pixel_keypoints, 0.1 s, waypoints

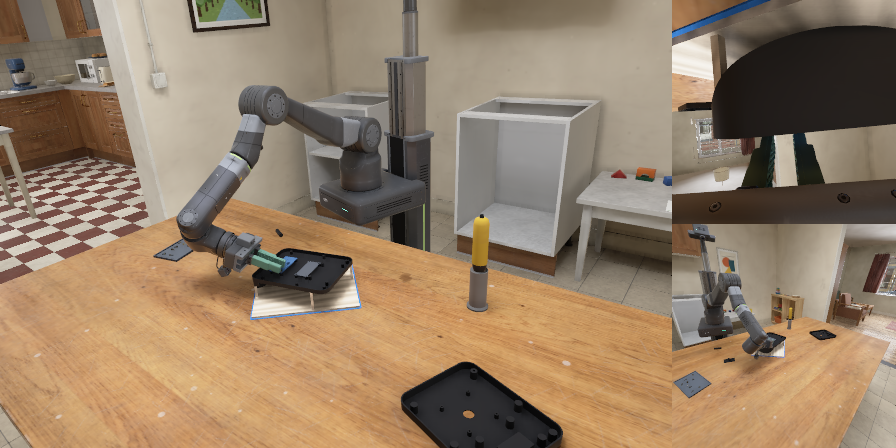R -143 102 1163, 93 34 -17, 30 -40 87, 17. Base. Camera 630, -8 -91 -40

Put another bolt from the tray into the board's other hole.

R399531498439562498445552498 B500499500
